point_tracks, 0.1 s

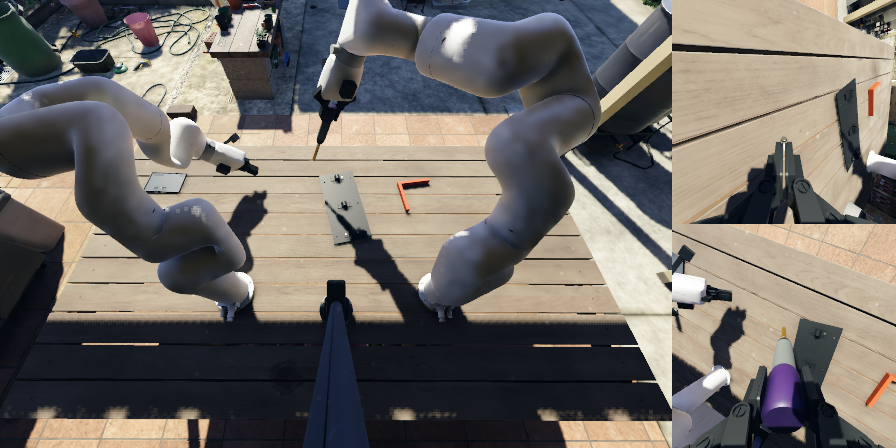R -18 -335 705, -33 48 82, 87 -18 45, 34. L -323 -209 904, 66 23 71, 75 -16 -64, 2. Camera 788, 0 -46 -89
0: (343.4, 69.9, 0.607)
1: (320.8, 110.0, 0.692)
2: (337.0, 110.7, 0.717)
10: (218.6, 154.5, 0.819)
11: (251.9, 167.3, 0.897)
12: (248.9, 169.1, 0.911)

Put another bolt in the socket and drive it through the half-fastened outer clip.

0: (342.6, 71.5, 0.610)
1: (325.5, 111.4, 0.704)
2: (331.4, 111.6, 0.713)
10: (227.7, 156.6, 0.822)
11: (260.9, 168.6, 0.895)
12: (258.7, 168.7, 0.910)
